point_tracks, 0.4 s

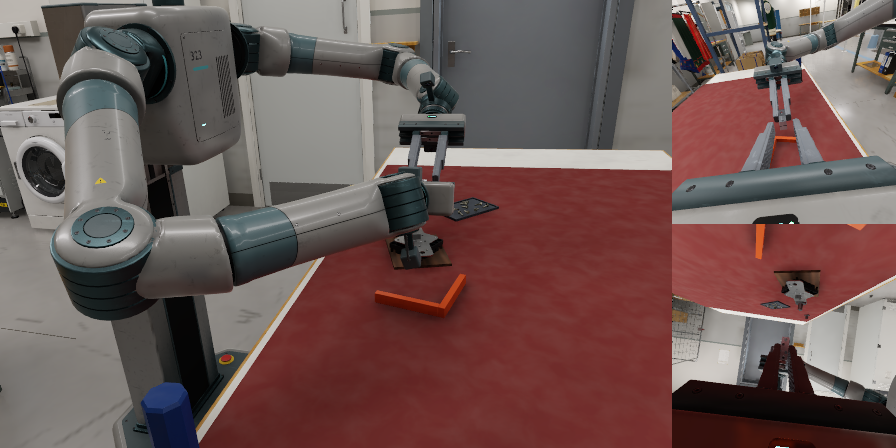R 150 -59 888, 28 -13 95, -96 -5 28, 14. L 162 -89 931, -23 73 -64, -96 -6 28, 34. Base. Camera 488, -6 -92 -38
0: (410.5, 194.9, 0.774)
1: (429.4, 189.8, 0.883)
2: (410.3, 189.2, 0.893)
10: (429.8, 134.9, 1.009)
11: (407.8, 174.3, 0.939)
12: (437.3, 175.2, 0.924)
base: (0.000, 0.000, 0.000)

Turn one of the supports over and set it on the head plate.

0: (410.5, 194.9, 0.774)
1: (425.5, 189.6, 0.886)
2: (414.1, 189.2, 0.891)
10: (429.0, 149.7, 1.011)
11: (407.1, 181.7, 0.928)
12: (437.0, 182.6, 0.913)
